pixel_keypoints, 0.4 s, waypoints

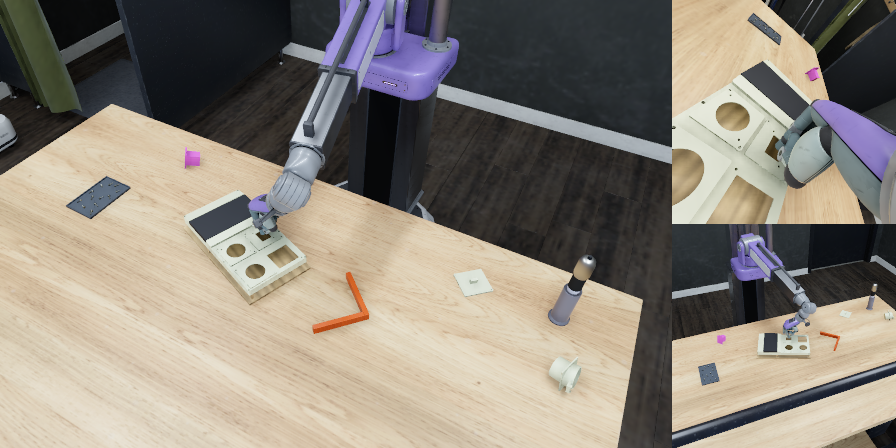R -180 18 1332, 0 70 71, -66 -54 52, 0, tips 21 45 80, 18 50 119, 6 36 87, -9 31 78, -19 32 71. Base. Camera 1021, 1 -71 -71

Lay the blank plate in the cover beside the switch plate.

R422448491429506491424499491t500500500m500500500r500500500l500500500 B500500500
